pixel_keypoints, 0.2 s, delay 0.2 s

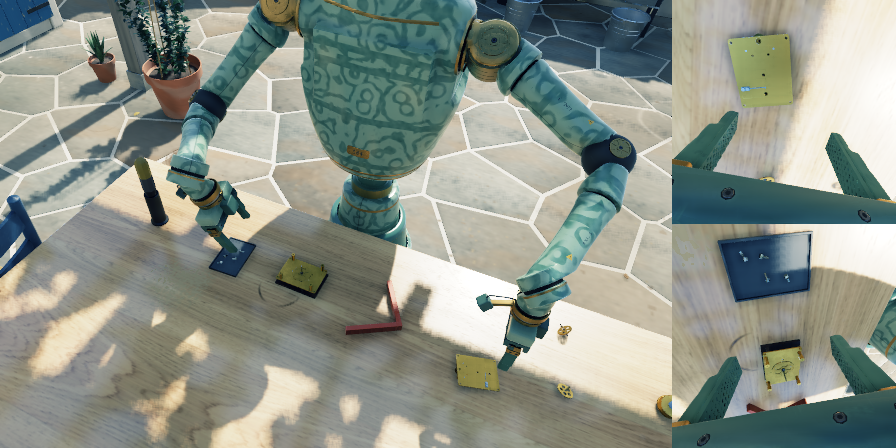R -235 17 1151, 35 60 72, 20 -80 57, 90. L 361 254 1006, -4 69 72, 40 -65 64, 89. Base. Camera 983, 3 -69 -72

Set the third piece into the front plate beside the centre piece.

R375462500 L697638495683651497673720493 B500500500
